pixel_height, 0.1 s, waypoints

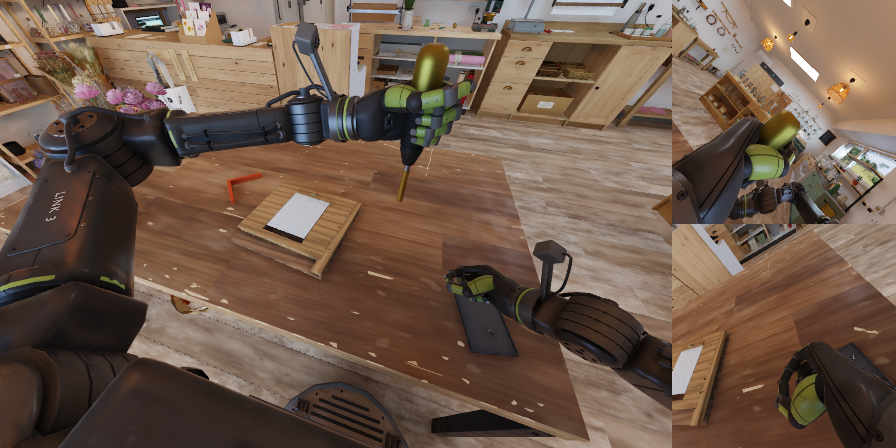R 232 438 246, -77 55 32, 57 38 73, 0, tips 18 40 106, 19 52 107, 7 45 63, -10 43 56, -22 41 51. L 143 103 259, 53 -7 -84, -82 19 -53, 0, tips 36 -65 102, 20 -35 72, 6 -34 72, -9 -29 68, -21 -28 67. Base. Head 17 47. Camera 544, 0 73 68, 100 0 0

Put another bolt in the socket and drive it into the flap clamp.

R435274115509489513500t501504498i501496498m500500501r500500500l500500500 L473117450498505503501t497494497i502492482m500489483r499485486l499489480 B500499500 E496500
